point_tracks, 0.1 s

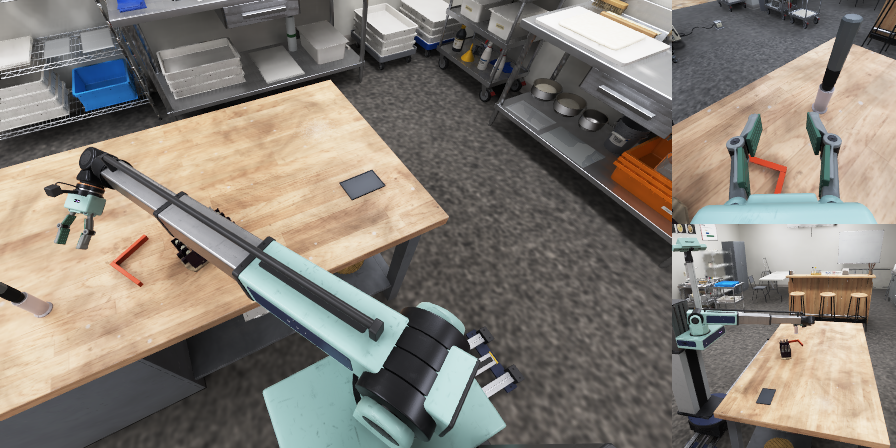R -711 49 850, -22 96 -15, -97 -20 13, 56. Base. Camera 899, 0 -58 -82
0: (85.9, 198.7, 0.867)
1: (83.0, 244.1, 0.845)
2: (58.9, 238.2, 0.855)
base: (0.000, 0.000, 0.000)

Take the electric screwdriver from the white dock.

0: (61.4, 197.1, 0.830)
1: (70.5, 243.9, 0.827)
2: (43.2, 241.2, 0.831)
